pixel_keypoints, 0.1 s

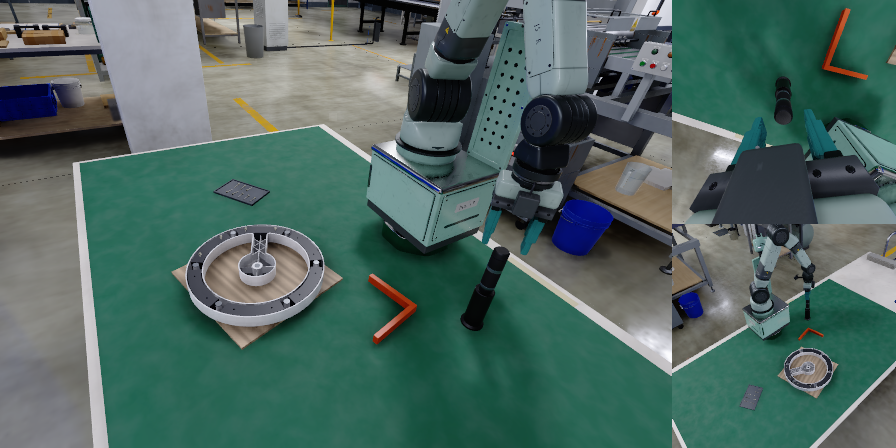R 308 29 661, -7 81 58, -92 -27 28, 56. Camera 616, 6 -81 -58

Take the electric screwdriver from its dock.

R689448515
